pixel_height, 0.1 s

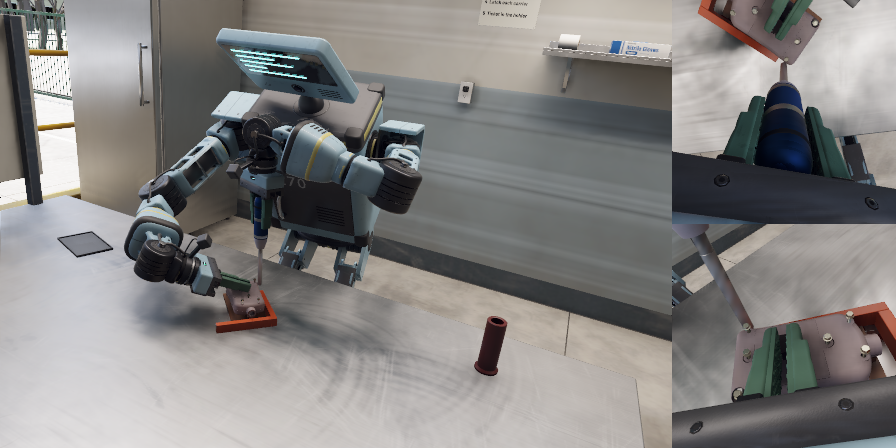R -161 551 1021, 87 37 33, 36 -1 -93, 7. L -137 407 1071, 2 100 0, -66 1 75, 33. Base. Camera 603, 3 35 94, 100 -10 0

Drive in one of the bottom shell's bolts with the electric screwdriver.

R243285049500500501493 L259221194499500502467 B500500500
